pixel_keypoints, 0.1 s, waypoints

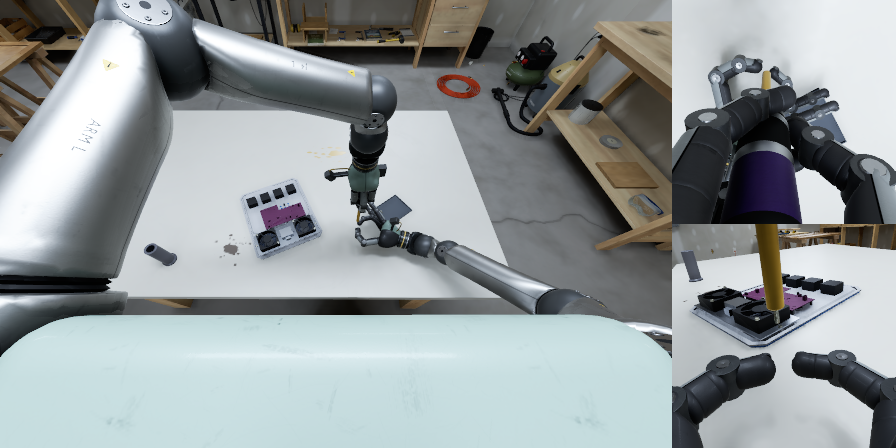R 71 7 776, -94 -28 20, 34 -81 47, 9, tips 0 -15 129, 23 102 129, 0 13 131, -23 103 129. L 72 -77 651, 3 43 90, -4 -90 44, 24, tips 0 9 144, 23 -2 147, 0 -33 146, -23 10 140. Base. Head 0 60. Camera 747, 0 -50 -87

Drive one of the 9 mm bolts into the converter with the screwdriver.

R554516498518509496522494502t500500500i500500500m500500500r500499501 L522415491519449488520463497t500481490i500501500m500527491r500502499 B500499500 E500499
